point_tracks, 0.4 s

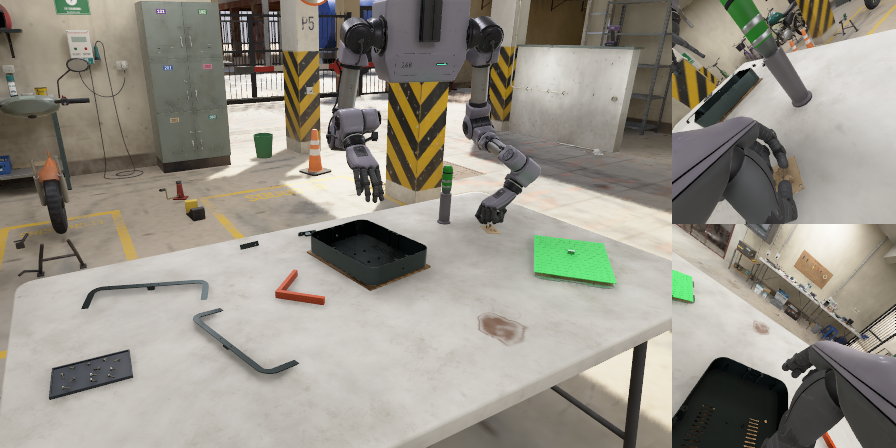R 95 -89 1400, 4 96 29, 36 26 -90, 96, tips 15 -12 123, 26 105 124, 5 106 125, -16 106 122, -40 102 103. L 539 4 1709, 1 93 36, 97 -9 20, 6, tips 15 -31 108, 22 -60 109, 5 -44 74, -11 -40 66, -27 -38 60. Base. Camera 641, -1 -93 -37
0: (367.3, 150.1, 1.365)
1: (360.0, 188.1, 1.452)
2: (376.9, 196.2, 1.348)
3: (0.015, -0.012, 0.123)
4: (0.026, 0.105, 0.124)
5: (0.005, 0.106, 0.125)
6: (-0.016, 0.106, 0.122)
7: (-0.040, 0.102, 0.103)
10: (492.5, 191.3, 1.666)
11: (492.3, 223.7, 1.712)
12: (485.6, 224.4, 1.707)
13: (0.015, -0.031, 0.108)
14: (0.022, -0.060, 0.109)
15: (0.005, -0.044, 0.074)
16: (-0.011, -0.040, 0.066)
17: (-0.027, -0.038, 0.060)
base: (0.000, 0.000, 0.000)

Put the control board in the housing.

10: (492.3, 193.7, 1.670)
11: (492.1, 226.0, 1.715)
12: (485.5, 226.7, 1.710)
13: (0.015, -0.032, 0.108)
14: (0.022, -0.061, 0.109)
15: (0.005, -0.044, 0.075)
17: (-0.027, -0.037, 0.059)
